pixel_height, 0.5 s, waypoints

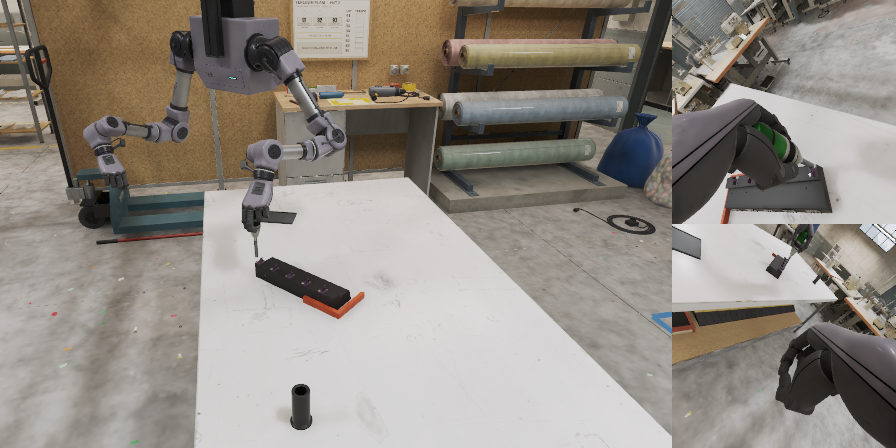R -791 689 1618, 0 100 0, 66 0 -75, 0, tips 16 41 108, 21 50 109, 5 44 70, -11 40 62, -27 38 56. L -235 644 1265, 2 100 8, 28 -8 96, 28, tips 15 -25 124, 22 -69 125, 5 -68 125, -12 -43 56, -28 -40 50. Base. Camera 831, 1 45 89, 100 -2 0

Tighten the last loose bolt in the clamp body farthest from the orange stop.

R120189142500500500501t501501499i500499499m500500500r500500500l500500500 L254226179500500500485t504464486i498523492m500520491r500500500l500501501 B500500500
